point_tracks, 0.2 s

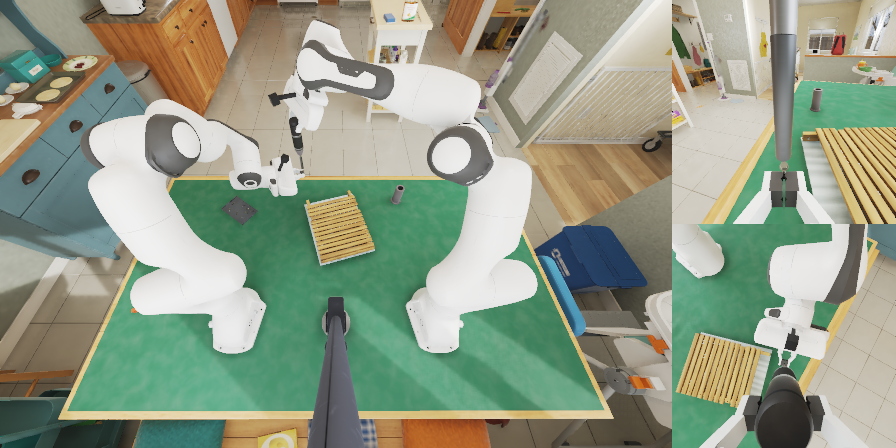R -141 -344 772, -41 64 65, -50 -75 43, 36. L -151 -221 981, 96 -16 24, 26 84 -48, 2. Head 0 60. Camera 1656, 0 -50 -87
0: (305.4, 87.1, 0.694)
1: (297.7, 127.8, 0.760)
2: (290.8, 118.6, 0.784)
10: (272.3, 175.4, 0.951)
11: (300.9, 174.4, 0.975)
12: (299.9, 170.8, 0.986)
head: (-0.001, 1.048)

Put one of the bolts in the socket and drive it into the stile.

0: (306.0, 88.7, 0.698)
1: (297.5, 128.2, 0.766)
2: (291.9, 120.7, 0.786)
10: (272.3, 175.4, 0.951)
11: (300.8, 174.2, 0.976)
12: (300.0, 170.9, 0.985)
head: (-0.002, 1.049)
